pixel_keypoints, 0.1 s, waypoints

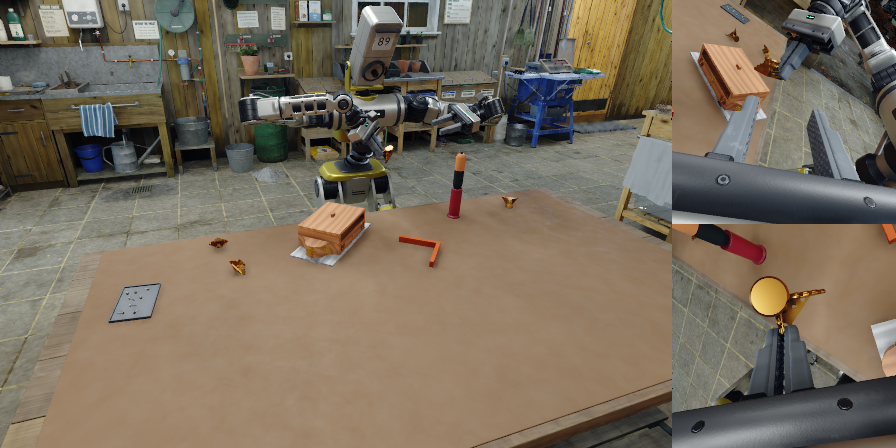R 147 -242 1388, 61 68 42, -46 73 -51, 4. L 347 -326 1398, -93 33 -14, -34 -69 64, 44. Base. Camera 1407, 0 -90 -44

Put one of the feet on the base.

R514370502530416495529419497 L648338511612358524625374520 B500500500
